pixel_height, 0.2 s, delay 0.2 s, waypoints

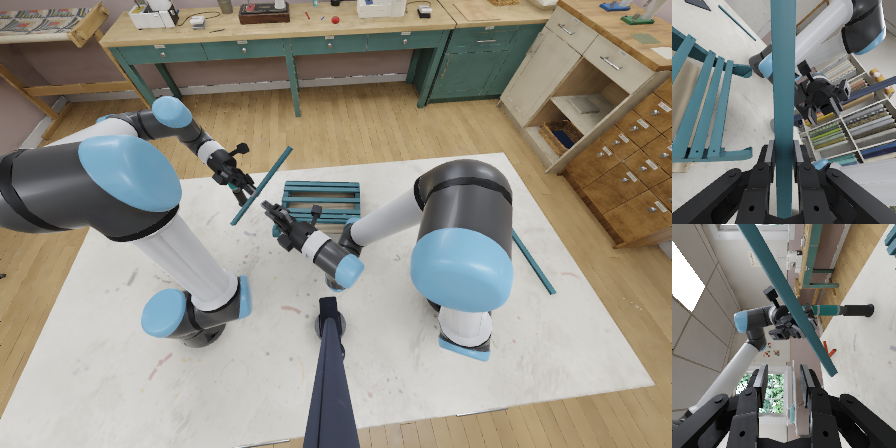R -180 547 354, -78 -1 63, 0 100 1, 36. L -265 582 459, 74 28 -61, -18 -80 -58, 18. Camera 847, 0 87 50, 100 0 0

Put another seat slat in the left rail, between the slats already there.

R270211300500500500500 L268181291446490513482
